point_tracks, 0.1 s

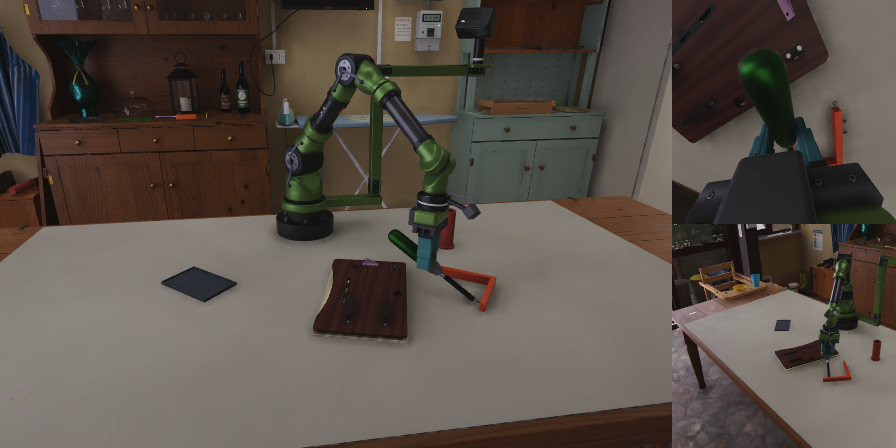R 201 81 1000, -4 95 30, 49 -24 84, 33. Camera 507, 0 -93 -36
0: (431.5, 207.4, 0.964)
1: (421.9, 263.5, 0.978)
2: (429.6, 256.1, 1.022)

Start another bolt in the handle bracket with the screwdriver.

0: (429.2, 208.2, 0.954)
1: (423.8, 260.9, 0.992)
2: (427.2, 257.4, 1.007)
